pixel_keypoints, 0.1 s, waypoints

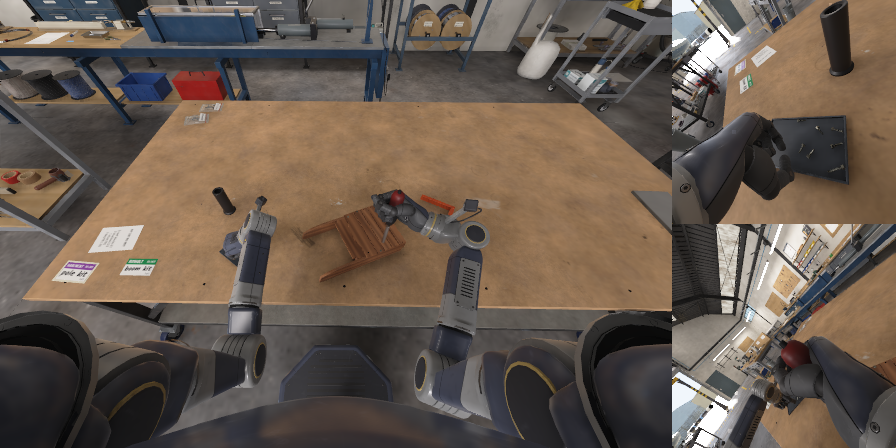R 79 -34 531, -97 17 -16, -23 -83 51, 0, tips 35 65 102, 20 38 68, 6 37 68, -9 32 64, -22 31 61. L -309 86 771, 0 48 88, 100 2 -1, 1, tips 18 -36 106, 18 -58 108, 6 -44 74, -10 -40 66, -22 -40 59. Base. Head 0 55. Camera 698, 0 -57 -82

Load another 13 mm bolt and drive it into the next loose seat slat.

R578466499533482500531472500t499504496i501508487m500506489r499509491l499511487 L399508530414531526411531526t500499500i499500500m500500499r500500500l500500499 B500500500 E498501
